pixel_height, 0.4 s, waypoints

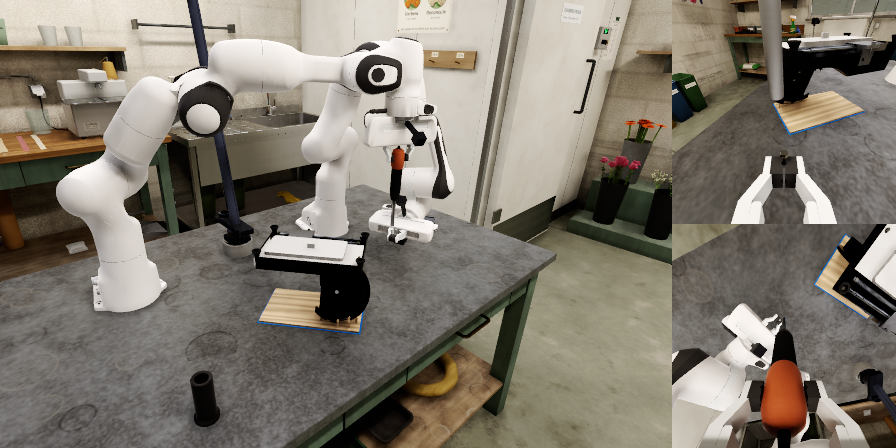R 170 265 1042, 1 100 -1, -94 1 -35, 34. L 180 520 1075, -48 16 -86, -87 2 49, 2. Camera 649, 1 41 91, 100 -2 0

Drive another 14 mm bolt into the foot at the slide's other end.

R399158372498499500466 L392237130500500500498
